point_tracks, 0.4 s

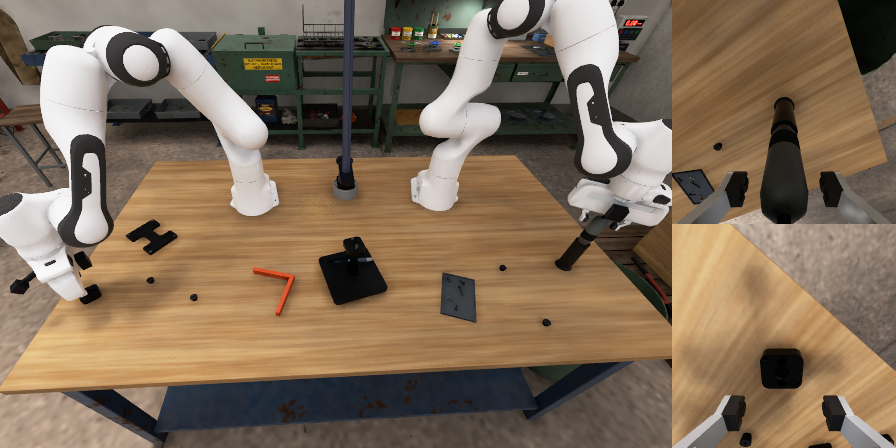R -712 162 838, -2 72 69, -66 -53 53, 65. L 745 -7 855, -2 72 69, 89 32 -32, 60. Camera 770, 1 -72 -69
0: (50.4, 253.2, 0.755)
1: (80.7, 291.5, 0.815)
2: (74.4, 272.2, 0.860)
10: (628.1, 186.2, 0.771)
11: (615.8, 225.0, 0.842)
12: (582.5, 215.9, 0.867)

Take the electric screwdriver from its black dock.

0: (50.3, 253.1, 0.755)
1: (80.6, 291.5, 0.815)
2: (74.3, 272.2, 0.860)
10: (627.2, 187.3, 0.774)
11: (615.0, 226.0, 0.844)
12: (581.8, 216.9, 0.870)
